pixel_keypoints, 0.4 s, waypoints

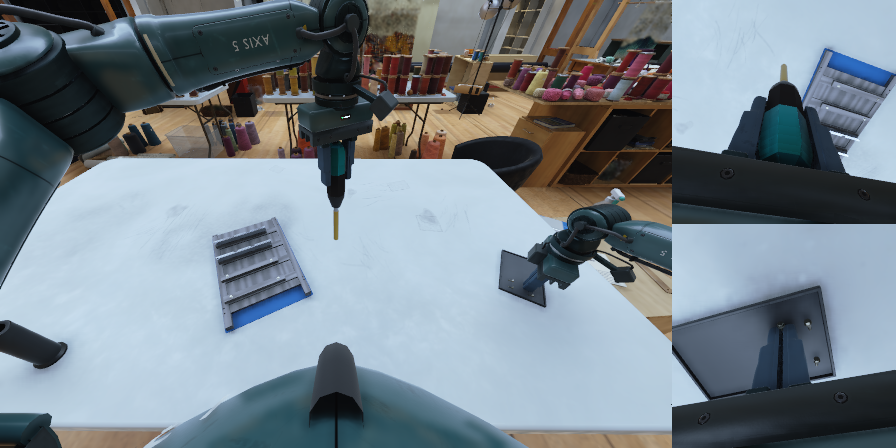R 478 150 550, 0 74 68, -56 56 -61, 2. L 1 -91 413, 0 74 67, -84 36 -40, 34. Base. Head 0 42. Camera 495, 0 -74 -67

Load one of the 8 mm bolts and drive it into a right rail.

R729534473693580475694586482 L500317497495426514504422482 B500500500
